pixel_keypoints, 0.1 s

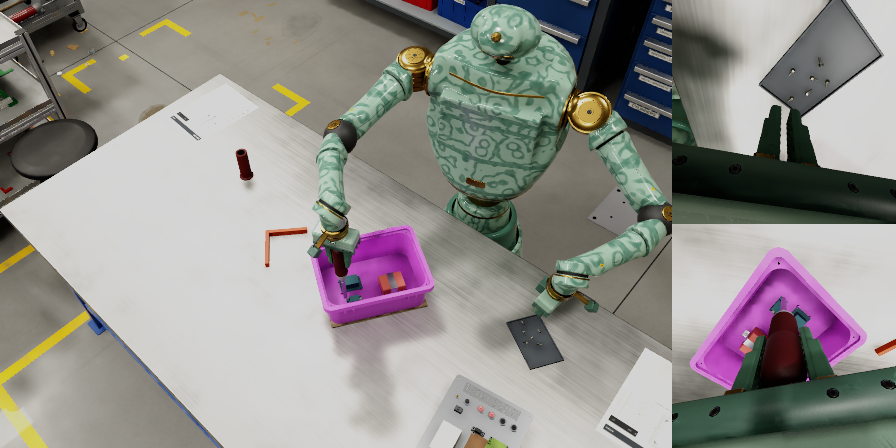R 10 94 1616, 10 63 77, -92 -24 31, 35. L 540 225 1635, -6 52 85, -73 56 -39, 8. Base. Camera 1521, -6 -64 -76

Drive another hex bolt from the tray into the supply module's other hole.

R498512503511557504496551502 L716605515697640514707631513
